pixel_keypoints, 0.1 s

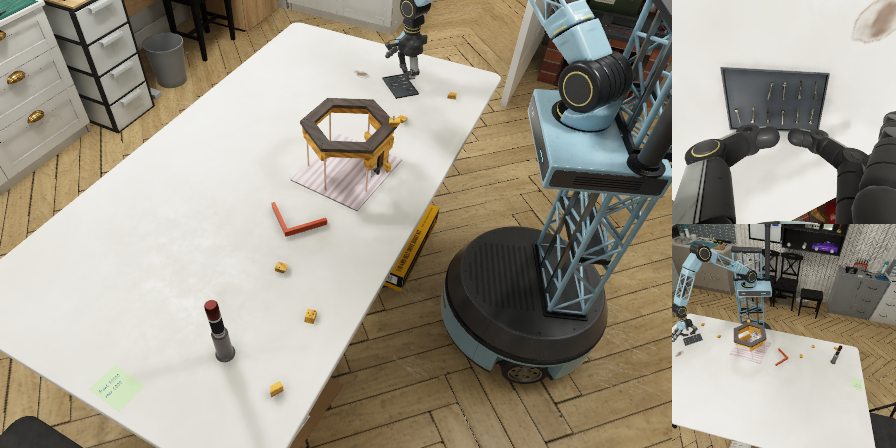R 274 -585 2056, -1 65 76, -31 -72 62, 9, tips 0 -18 158, 30 125 157, 0 15 160, -30 125 157. Base. Camera 1154, 0 -68 -73

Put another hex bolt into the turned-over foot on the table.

R570238505567282506565278503t500500500i500500500m500501500r500500501
